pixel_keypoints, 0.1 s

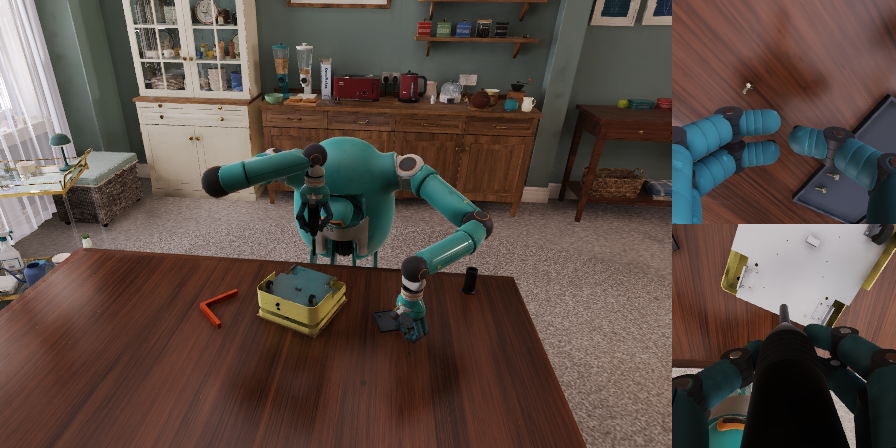R -68 9 1394, -3 88 48, -100 -3 -1, 21, tips 0 -19 146, 12 21 146, -12 17 147. L 210 327 1300, 0 88 47, -65 -36 67, 5, tips 0 12 130, 12 -11 131, -12 -10 131. Base. Camera 922, 1 -89 -46

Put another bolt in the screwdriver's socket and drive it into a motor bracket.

R478451500482502500473502500t500530484i500472486m500480492 L575619491567665491577672491t500499500i500501500m500500500 B500500500
